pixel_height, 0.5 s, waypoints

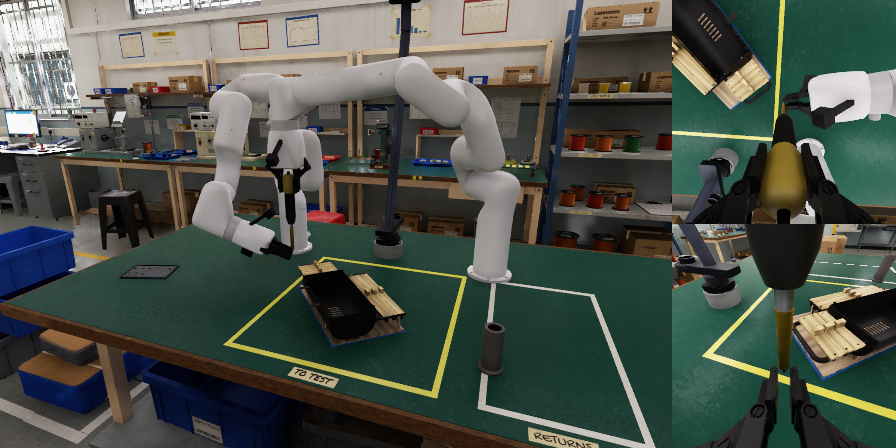R -163 445 1141, 90 42 -6, -7 0 -100, 12. L -138 240 1138, 1 100 0, -95 0 31, 35. Camera 530, -1 30 95, 100 2 0

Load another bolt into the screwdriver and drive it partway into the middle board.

R273249089500500500499 L292178305500500500465
